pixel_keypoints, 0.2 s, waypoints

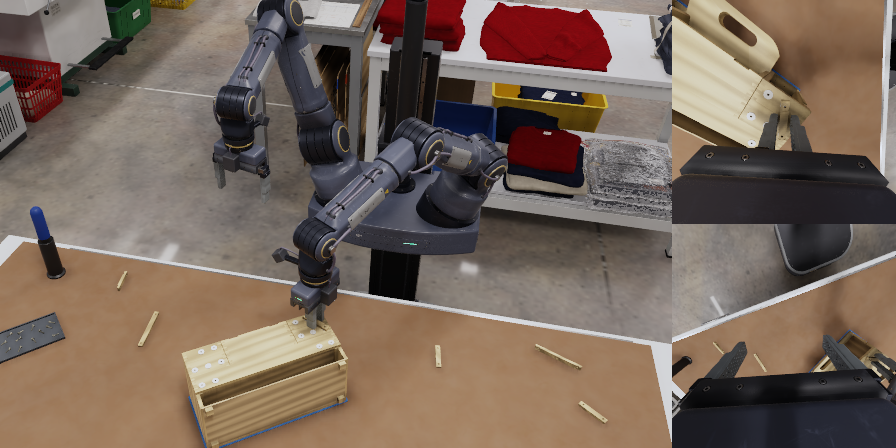R -216 -80 1517, -2 78 62, 89 30 -35, 110. L -44 205 1404, -2 78 62, 58 -50 65, 17. Base. Camera 1186, 2 -79 -62

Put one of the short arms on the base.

R403381500 L479580499483634498473647501 B500500500
